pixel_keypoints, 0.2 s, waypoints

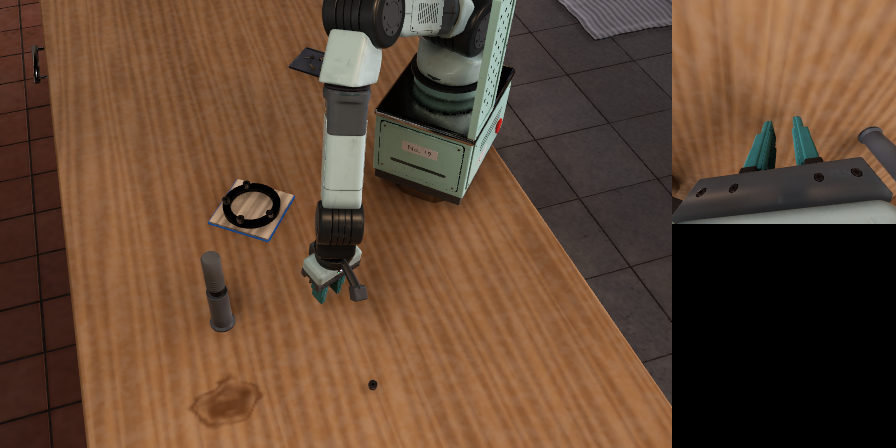R -17 122 1359, -10 56 82, -77 48 -42, 26. Camera 1928, 0 -66 -75

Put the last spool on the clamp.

R524611452525649456505670455
